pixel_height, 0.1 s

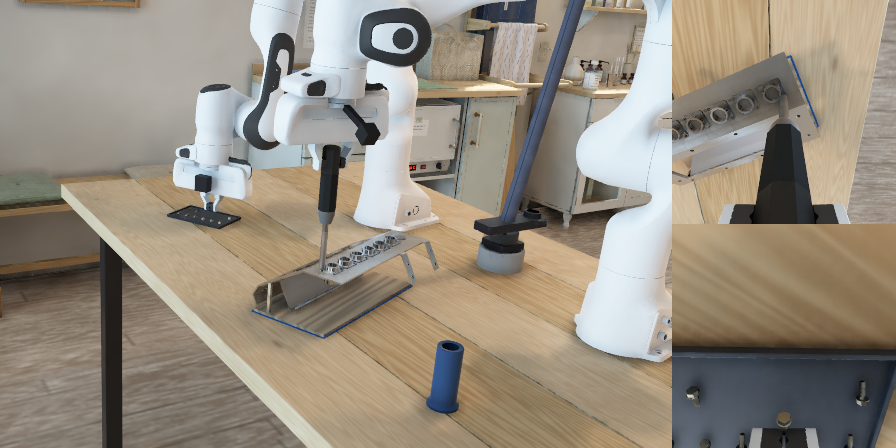R -251 562 1782, 0 100 -1, 91 -1 -40, 2. L 16 297 1230, 0 100 1, -83 0 -55, 28. Camera 595, 3 31 95, 100 -8 0

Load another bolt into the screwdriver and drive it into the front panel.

R215194066493517489499 L330144323500500500472
